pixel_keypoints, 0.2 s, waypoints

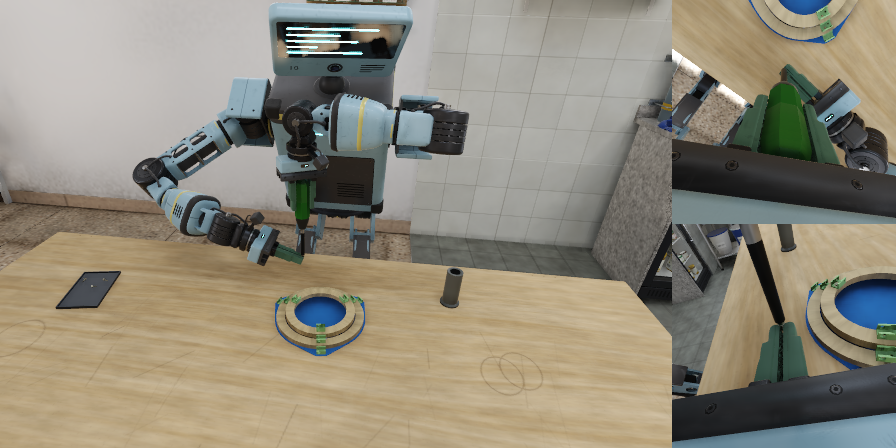R -98 90 1058, 93 37 6, -13 47 -87, 2. L -82 -49 980, -3 88 48, -93 15 -33, 33. Base. Camera 656, 2 -88 -47

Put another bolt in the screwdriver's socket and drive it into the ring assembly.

R419525500463547497461552503 L465399501462471507470469495 B500500500
